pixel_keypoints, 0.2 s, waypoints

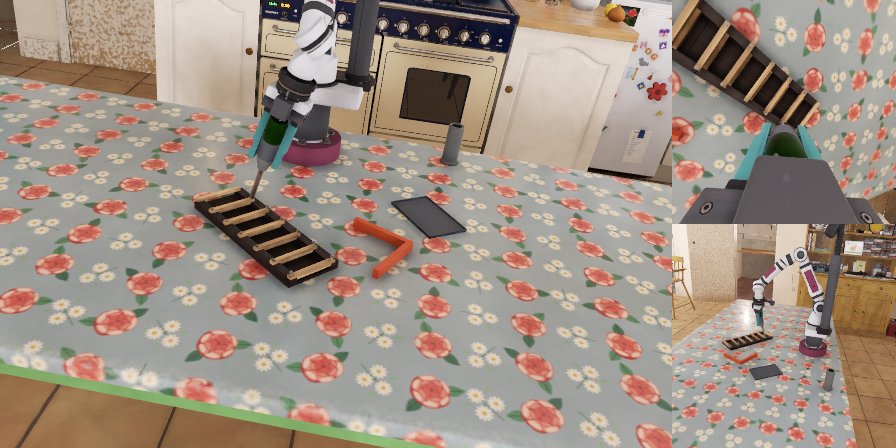R -134 -128 1168, -40 76 50, -88 -48 2, 37. Camera 644, 12 -85 -51

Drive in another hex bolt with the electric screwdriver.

R457323493436406497427397495
